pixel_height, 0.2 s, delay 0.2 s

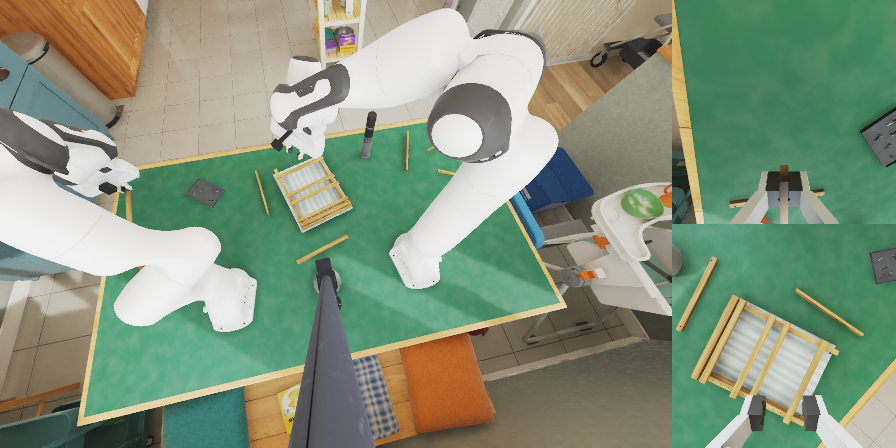R -145 642 520, -24 93 -29, -81 -2 58, 30. L -833 774 450, 13 99 -1, 91 -11 41, 6. Camera 887, 0 93 36, 100 0 0

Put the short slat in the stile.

R277133314490476525500 L128188150502534487494
